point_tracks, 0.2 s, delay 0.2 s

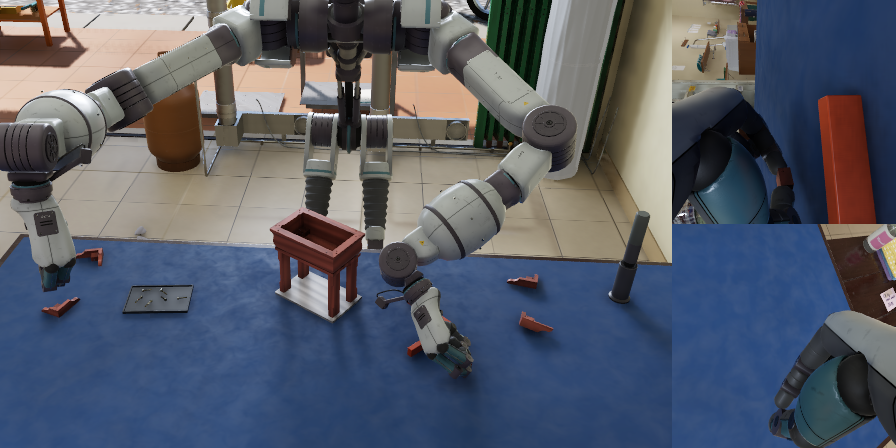R -516 91 1261, -34 58 74, 43 80 -43, 0, tips 21 46 153, 25 71 155, 8 55 93. L 278 286 1422, 78 58 23, 11 -49 86, 5, tips 24 -39 133, 27 -73 136, 9 -54 84. Base. Camera 1803, 0 -83 -55
0: (54.1, 235.8, 1.172)
1: (50.2, 268.4, 1.266)
2: (53.0, 277.5, 1.257)
3: (0.021, 0.046, 0.153)
4: (0.025, 0.071, 0.155)
5: (0.008, 0.055, 0.093)
10: (426.6, 330.1, 1.395)
11: (470.1, 358.1, 1.433)
12: (470.7, 366.1, 1.412)
13: (0.024, -0.039, 0.133)
14: (0.027, -0.073, 0.136)
15: (0.009, -0.054, 0.084)
base: (0.000, 0.000, 0.000)

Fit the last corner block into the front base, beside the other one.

0: (54.1, 235.7, 1.173)
1: (50.2, 268.2, 1.266)
2: (53.0, 277.4, 1.257)
5: (0.008, 0.054, 0.094)
10: (426.8, 324.7, 1.388)
11: (470.6, 353.6, 1.424)
12: (471.2, 360.0, 1.407)
13: (0.025, -0.043, 0.131)
14: (0.028, -0.067, 0.133)
15: (0.009, -0.055, 0.079)
